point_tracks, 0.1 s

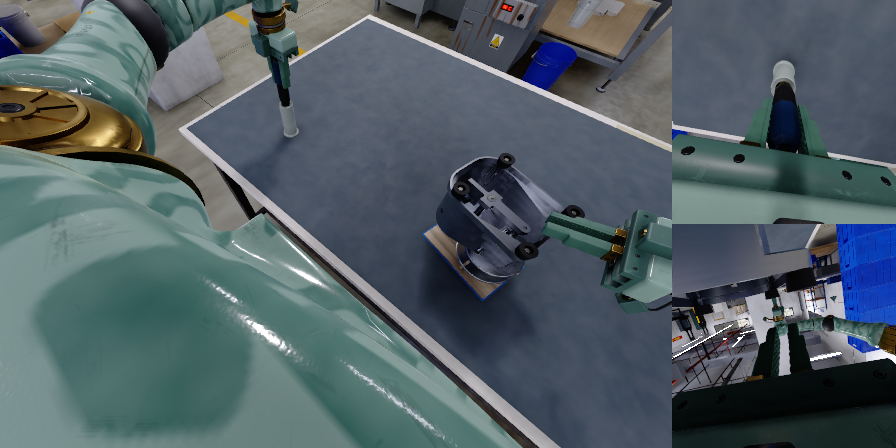R 331 2 386, -78 -41 48, -60 70 -38, 12. L -143 -376 666, -1 47 88, 74 60 -30, 28. Base. Head 43 62. Camera 1353, 0 -46 -89
0: (665.9, 262.5, 0.328)
1: (557.3, 217.0, 0.392)
2: (551.4, 231.9, 0.380)
10: (270.4, 25.7, 0.560)
11: (286.4, 82.6, 0.659)
12: (274.0, 74.8, 0.674)
base: (0.000, 0.000, 0.000)
head: (0.743, 1.087)

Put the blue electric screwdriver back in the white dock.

0: (666.1, 262.6, 0.328)
1: (557.4, 217.1, 0.392)
2: (551.4, 232.0, 0.380)
10: (270.4, 26.4, 0.561)
11: (285.1, 82.3, 0.661)
12: (275.3, 76.2, 0.673)
head: (0.740, 1.087)
